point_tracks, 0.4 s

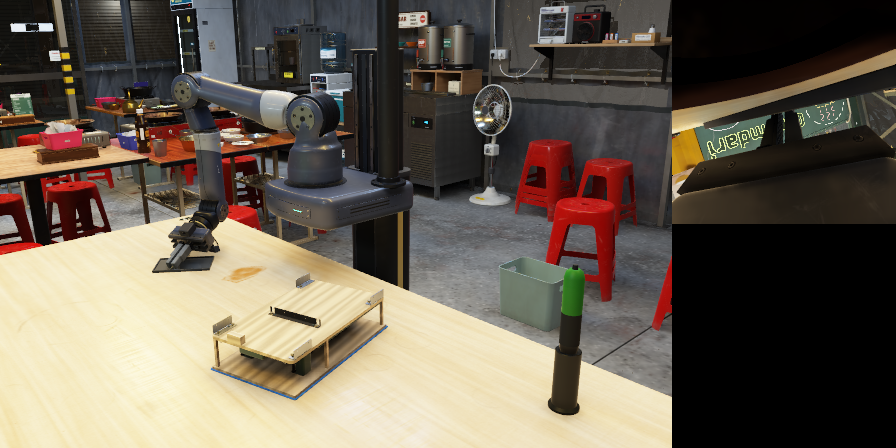R -428 102 1621, -34 64 -69, 92 9 -37, 6. Base. Camera 1332, -3 -96 -29
0: (194.9, 232.0, 1.704)
1: (168.1, 261.3, 1.626)
2: (176.3, 262.4, 1.617)
base: (0.000, 0.000, 0.000)

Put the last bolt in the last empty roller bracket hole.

0: (194.7, 231.0, 1.702)
1: (169.0, 260.7, 1.624)
2: (175.3, 261.6, 1.617)
